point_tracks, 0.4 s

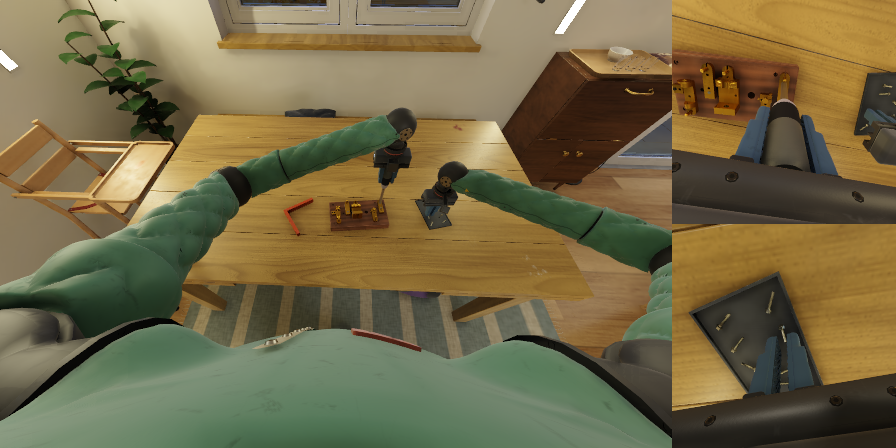R 378 -46 902, 0 54 84, -100 4 -2, 9. L 177 -158 791, 1 54 84, 100 3 -3, 31. Camera 763, 0 -54 -84
0: (440.7, 192.1, 0.801)
1: (432.4, 211.5, 0.902)
2: (425.4, 211.7, 0.902)
10: (392.3, 150.6, 0.690)
11: (392.4, 178.3, 0.790)
12: (378.0, 178.0, 0.792)

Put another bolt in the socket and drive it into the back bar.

0: (439.6, 194.0, 0.809)
1: (431.5, 213.0, 0.911)
2: (424.4, 213.2, 0.910)
10: (391.6, 152.1, 0.693)
11: (390.5, 179.4, 0.794)
12: (378.9, 179.1, 0.795)
